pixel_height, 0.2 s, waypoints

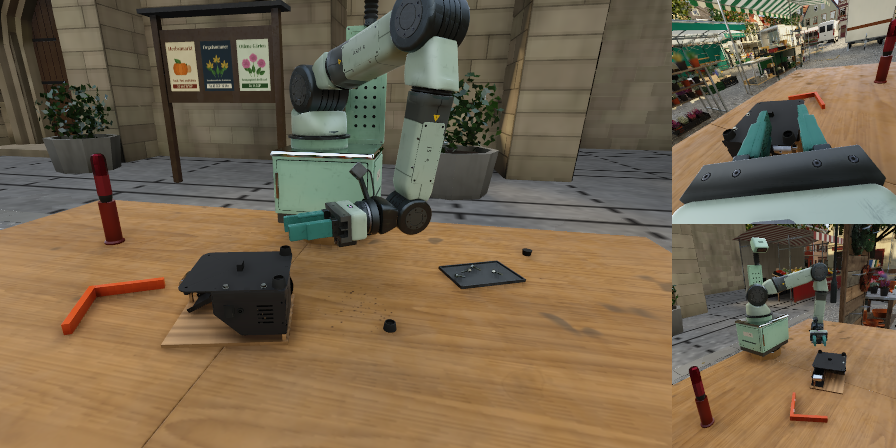R -75 210 599, -95 5 -30, -30 0 95, 39. Camera 353, 0 32 95, 100 0 0

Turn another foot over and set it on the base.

R326230135505522476502
